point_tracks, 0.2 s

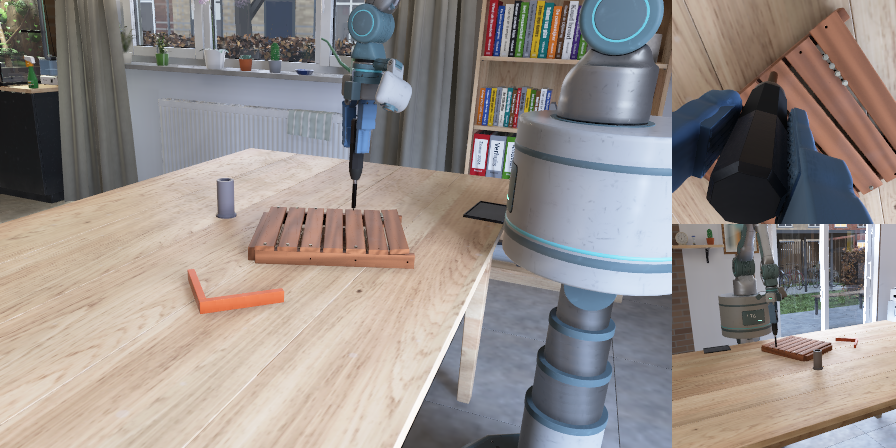R 53 -165 1205, -7 95 29, 55 28 -79, 29. Base. Camera 405, 3 -95 -32
0: (364.7, 88.8, 1.170)
1: (353.2, 144.1, 1.224)
2: (366.5, 148.1, 1.185)
base: (0.000, 0.000, 0.000)

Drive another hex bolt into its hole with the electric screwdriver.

0: (364.7, 91.1, 1.171)
1: (357.0, 147.5, 1.214)
2: (362.4, 149.1, 1.199)
